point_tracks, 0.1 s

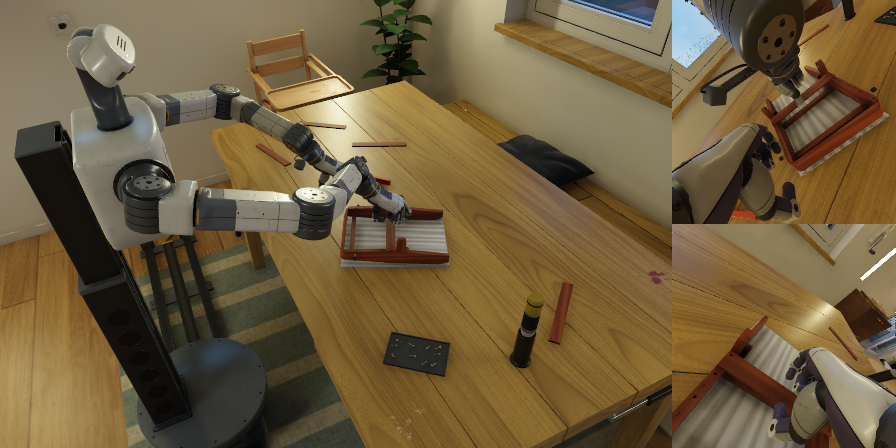R 165 -3 1523, 7 77 63, 99 0 -10, 21, tips 17 21 106, 17 72 107, 7 43 75, -10 40 66, -21 39 59. L 4 -88 1576, 7 77 63, -99 -2 13, 28, tips 16 -17 107, 16 -77 107, 6 -43 74, -10 -40 66, -21 -39 59. Base. Camera 1037, -7 -77 -63
0: (389.7, 189.6, 1.447)
1: (382.8, 222.1, 1.525)
2: (396.6, 222.1, 1.520)
3: (0.017, 0.021, 0.106)
4: (0.017, 0.072, 0.107)
5: (0.007, 0.043, 0.075)
6: (-0.010, 0.040, 0.066)
7: (-0.021, 0.039, 0.059)
10: (333.6, 162.2, 1.500)
11: (328.7, 194.8, 1.579)
12: (343.8, 194.9, 1.573)
13: (0.016, -0.017, 0.107)
14: (0.016, -0.077, 0.107)
15: (0.006, -0.043, 0.074)
16: (-0.010, -0.040, 0.066)
17: (-0.021, -0.039, 0.059)
base: (0.000, 0.000, 0.000)

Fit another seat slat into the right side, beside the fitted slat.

0: (389.5, 189.4, 1.446)
1: (382.6, 221.9, 1.523)
2: (396.3, 221.9, 1.519)
7: (-0.021, 0.040, 0.059)
10: (333.6, 162.2, 1.500)
11: (328.8, 194.8, 1.579)
12: (343.8, 194.9, 1.573)
13: (0.016, -0.017, 0.106)
16: (-0.010, -0.041, 0.065)
